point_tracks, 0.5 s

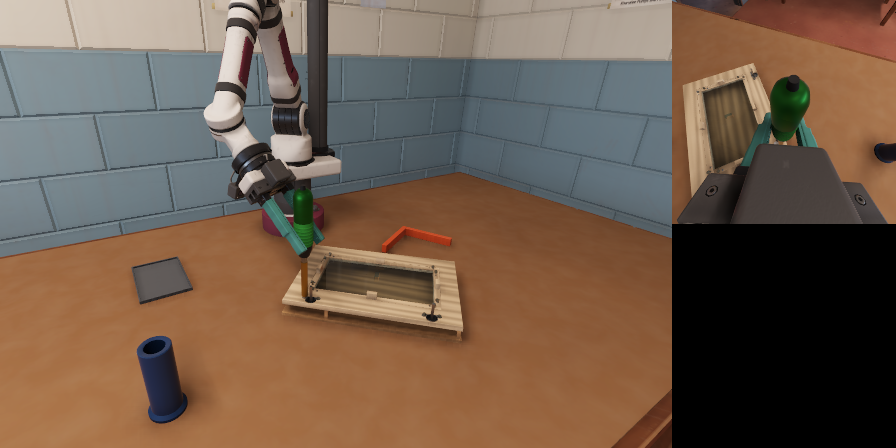R -45 28 601, 57 82 -7, -63 38 -68, 31. Camera 426, 2 -91 -40
0: (266.0, 179.8, 0.610)
1: (317.6, 233.8, 0.619)
2: (296.0, 246.7, 0.584)

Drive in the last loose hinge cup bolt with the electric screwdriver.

0: (266.1, 178.6, 0.630)
1: (310.4, 233.8, 0.619)
2: (302.1, 237.9, 0.604)
